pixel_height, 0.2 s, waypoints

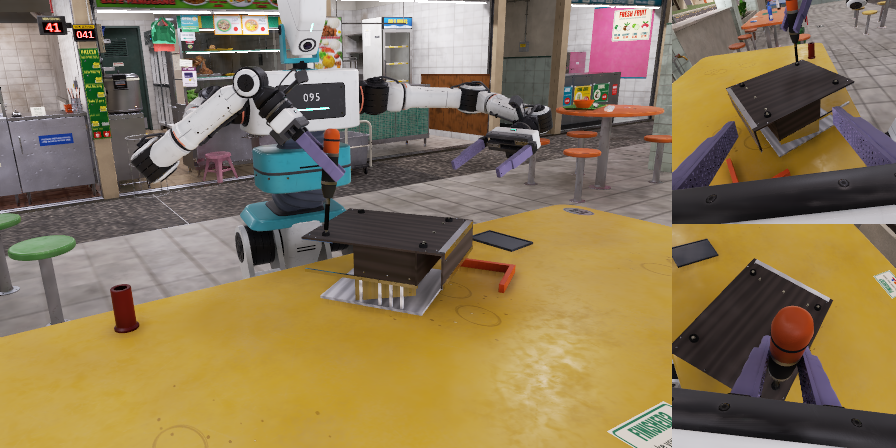R -5 225 1124, 66 74 -10, -8 -6 -99, 34. L 340 262 1315, -76 36 -54, -58 0 81, 128. Base. Camera 500, -1 29 96, 100 4 0

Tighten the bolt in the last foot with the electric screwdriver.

R336174269500500501466 L477166239 B500500500
